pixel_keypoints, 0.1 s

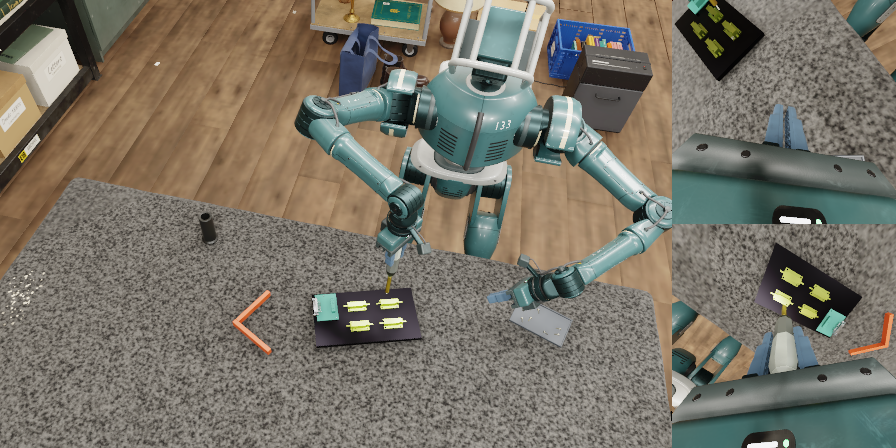R 144 79 1369, -3 62 79, -70 55 -46, 27. L 420 197 1487, -65 27 71, 66 -25 71, 5. Base. Camera 1359, 3 -62 -79

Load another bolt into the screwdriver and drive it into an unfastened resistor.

R557507512554548507549554516 L707590498679611505670613505
